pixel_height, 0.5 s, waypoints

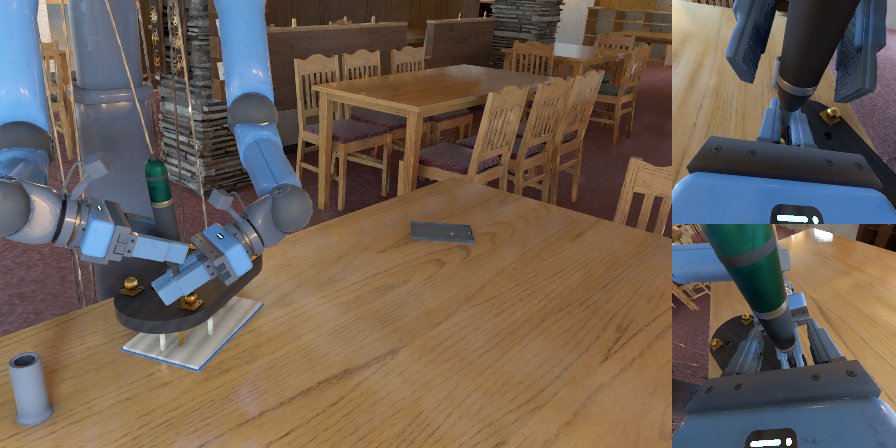R -223 362 790, 81 38 44, 47 3 -88, 62. L -234 436 784, -77 41 -49, -54 0 84, 14. Base. Camera 573, 1 38 92, 100 -3 0

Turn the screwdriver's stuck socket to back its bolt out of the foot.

R170241211 L166290137500478501486 B500500500
